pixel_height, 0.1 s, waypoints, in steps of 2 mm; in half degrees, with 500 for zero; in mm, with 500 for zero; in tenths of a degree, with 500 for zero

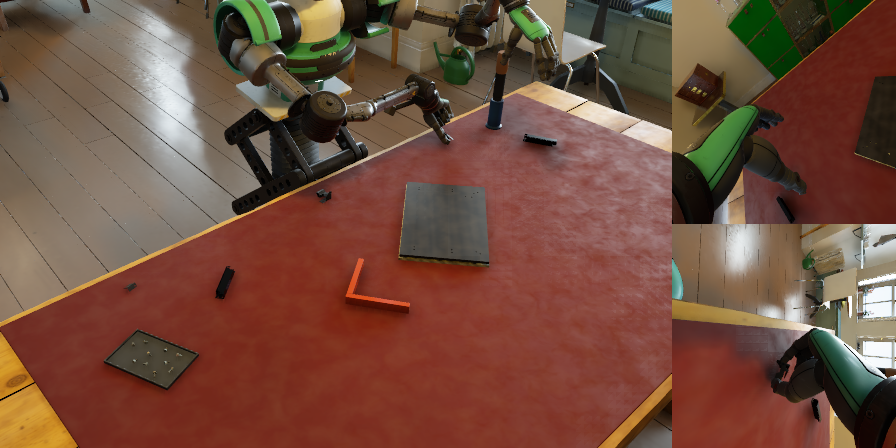R 307 940 1766, 48 86 -14, 6 12 99, 15, tips 15 25 124, 15 67 125, 6 45 64, -10 42 57, -22 41 52. L 446 644 1552, 0 100 0, -66 0 75, 96, tips 15 12 123, 21 -106 124, 4 -106 125, -13 -107 122, -28 -104 102. Base. Camera 1720, 0 58 82, 100 0 0

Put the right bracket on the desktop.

R441136389516499475486t501509498i501492498m500500500r500500500l500499500 L523067538
